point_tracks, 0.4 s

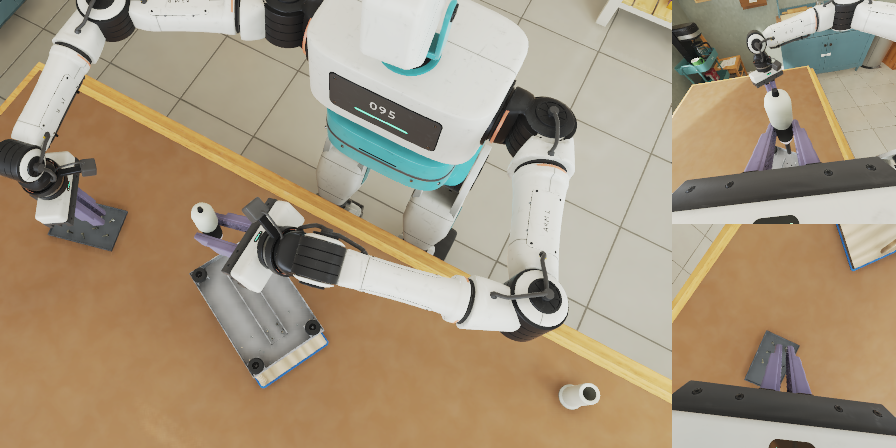R -486 -16 1192, 10 33 94, 4 94 -34, 9. L -201 9 945, -69 -15 71, 49 -82 31, 29. Base. Camera 1220, 0 -34 -94
0: (64.1, 192.8, 1.080)
1: (96.6, 208.8, 1.197)
2: (95.1, 222.0, 1.188)
10: (254.5, 241.1, 0.860)
11: (218.5, 216.0, 0.953)
12: (201.6, 241.0, 0.938)
base: (0.000, 0.000, 0.000)

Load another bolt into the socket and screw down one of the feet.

0: (54.0, 200.9, 1.130)
1: (80.1, 215.7, 1.248)
2: (79.0, 228.8, 1.238)
10: (264.8, 254.1, 0.892)
11: (224.5, 235.6, 0.980)
12: (217.9, 245.6, 0.974)
